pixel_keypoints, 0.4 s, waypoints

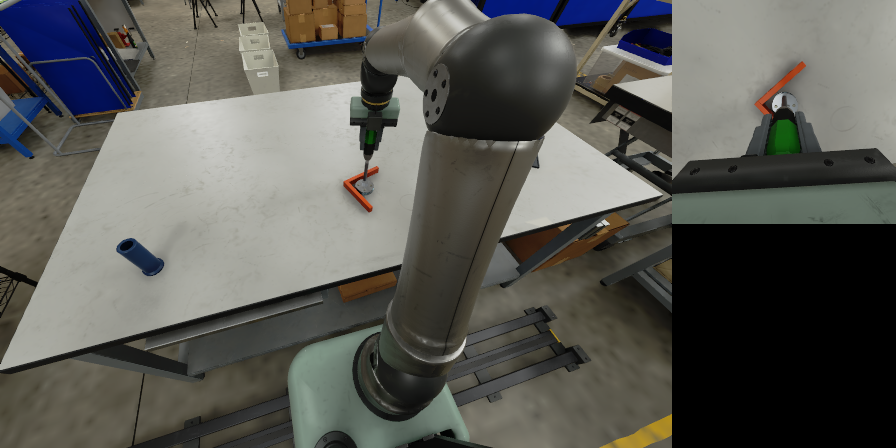R 89 -212 665, 0 54 84, 100 4 -3, 27. Base. Camera 551, 0 -60 -80

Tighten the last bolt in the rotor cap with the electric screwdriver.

R537316499527380498535380499
